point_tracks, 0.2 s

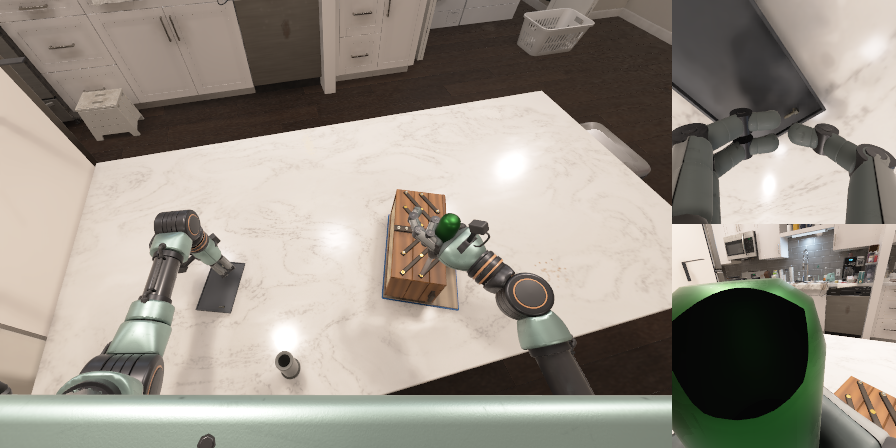R 157 -24 590, -65 -62 44, 76 -53 37, 0, tips 0 6 136, 12 -31 59, -12 -31 60. L -326 116 845, 8 47 88, -71 -59 38, 6, tips 0 12 129, 12 -11 130, -12 -11 131. Base. Head 0 56. Camera 785, 0 -56 -83
0: (463.6, 250.6, 0.536)
1: (410.0, 213.8, 0.586)
2: (416.5, 208.7, 0.594)
3: (0.000, 0.006, 0.136)
4: (0.012, -0.031, 0.059)
5: (-0.012, -0.031, 0.060)
10: (202.1, 246.4, 0.740)
11: (219.3, 260.3, 0.850)
12: (224.4, 266.1, 0.840)
13: (0.000, 0.012, 0.129)
14: (0.012, -0.011, 0.130)
15: (-0.012, -0.011, 0.131)
base: (0.000, 0.000, 0.000)
head: (0.001, 0.977)

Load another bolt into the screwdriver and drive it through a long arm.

0: (462.7, 251.6, 0.540)
1: (409.5, 214.9, 0.589)
2: (416.1, 209.8, 0.597)
3: (0.000, 0.014, 0.133)
4: (0.009, 0.011, 0.020)
5: (-0.009, 0.011, 0.020)
14: (0.012, -0.012, 0.130)
15: (-0.012, -0.012, 0.131)
head: (0.001, 0.979)
